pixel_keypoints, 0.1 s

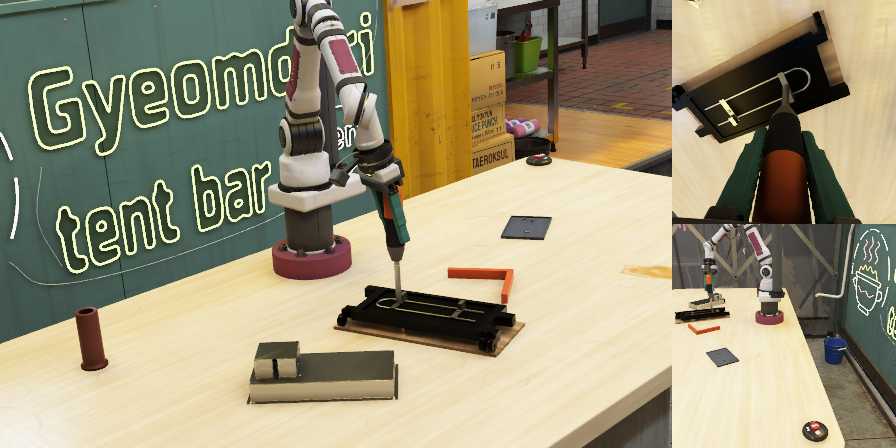R 109 16 1775, 28 87 41, -49 -24 84, 34. Camera 748, -7 -95 -31

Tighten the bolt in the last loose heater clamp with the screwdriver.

R542426501566519503552509498
